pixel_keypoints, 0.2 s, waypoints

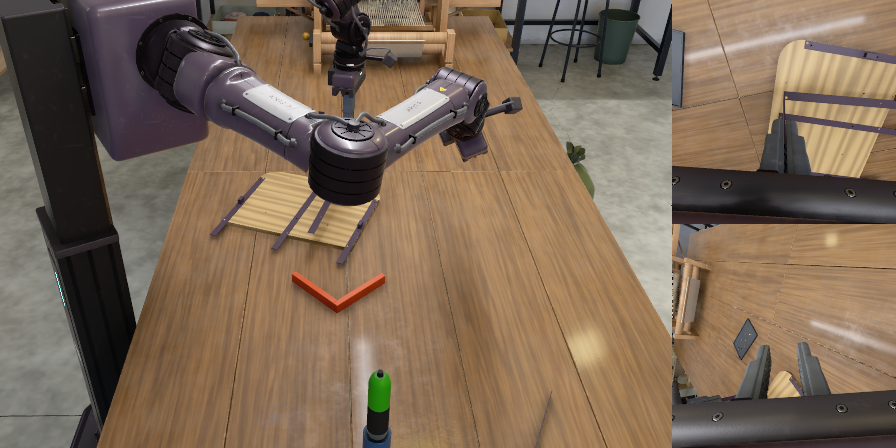R 246 -163 1354, 18 10 98, 35 92 -16, 25. L 28 -239 1576, -1 82 57, -27 54 -79, 1. Base. Camera 1655, 0 -82 -57

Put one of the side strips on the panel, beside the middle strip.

R626350500622357500630388500 L513272507510349509512345505
